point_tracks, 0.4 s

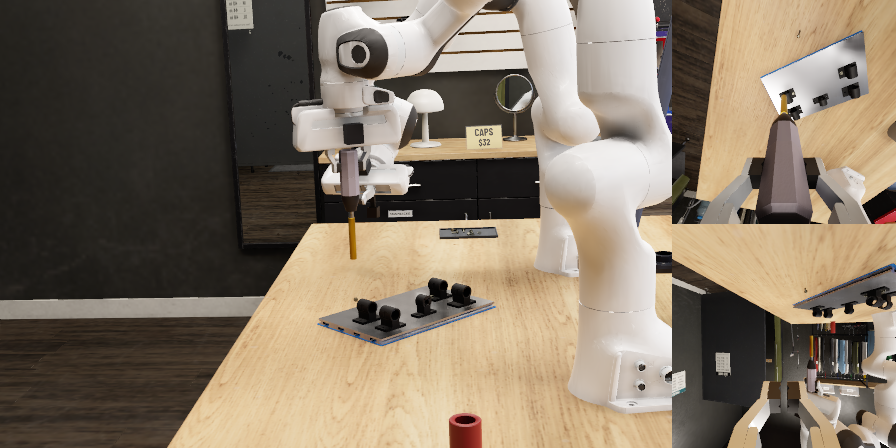R 50 -57 2220, -28 64 -72, 94 2 -35, 5. L 23 -110 1841, 5 97 22, 96 -11 26, 33. Camera 600, -5 -97 -22
0: (371.0, 165.7, 2.306)
1: (352.0, 197.6, 2.224)
2: (362.7, 197.7, 2.215)
10: (344.3, 99.1, 1.814)
11: (361.1, 162.4, 1.848)
12: (334.0, 165.2, 1.834)

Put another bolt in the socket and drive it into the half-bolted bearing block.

0: (391.8, 155.1, 2.359)
1: (364.1, 194.3, 2.324)
2: (373.0, 195.3, 2.305)
10: (347.9, 137.6, 1.788)
11: (363.0, 201.8, 1.817)
12: (339.9, 203.6, 1.812)
